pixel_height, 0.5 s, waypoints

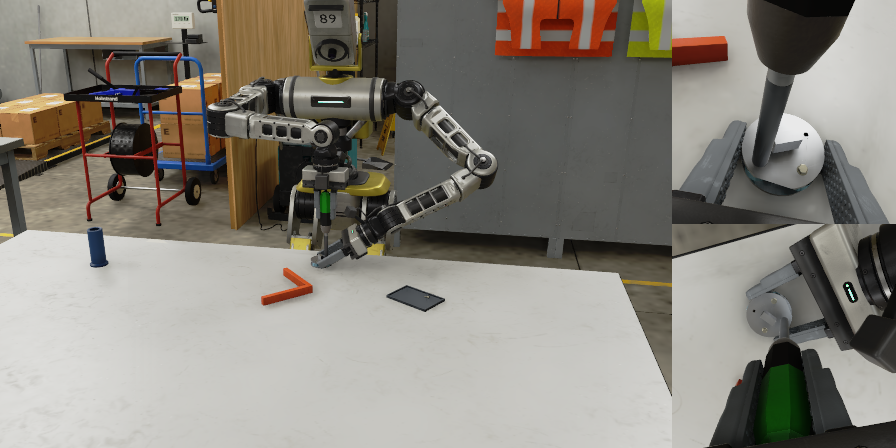R -31 551 1655, 0 100 0, 97 0 -23, 27. L -42 682 1667, -86 50 -4, -4 0 100, 55. Base. Camera 697, 0 33 94, 100 1 0

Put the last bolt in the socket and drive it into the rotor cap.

R325213145500500500473 L322258015500500500490 B500500500
